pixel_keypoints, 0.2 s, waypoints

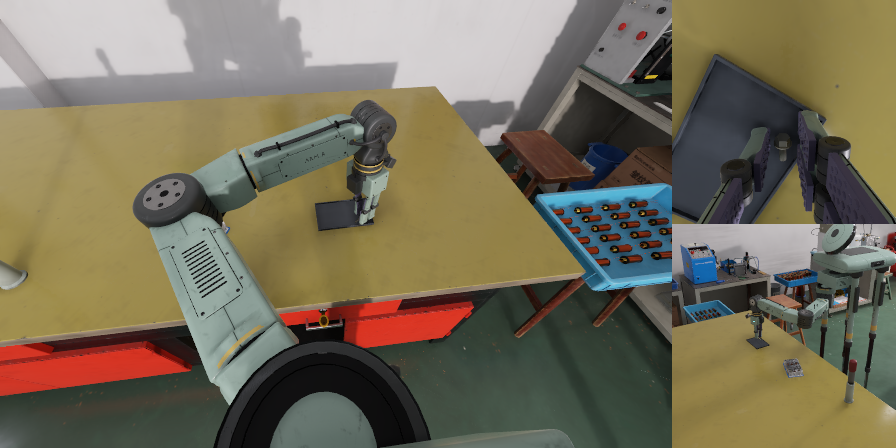R 70 -32 689, 1 63 78, 63 60 -49, 21. Base. Camera 545, 0 -63 -77

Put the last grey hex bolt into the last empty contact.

R529430508520476507531489508
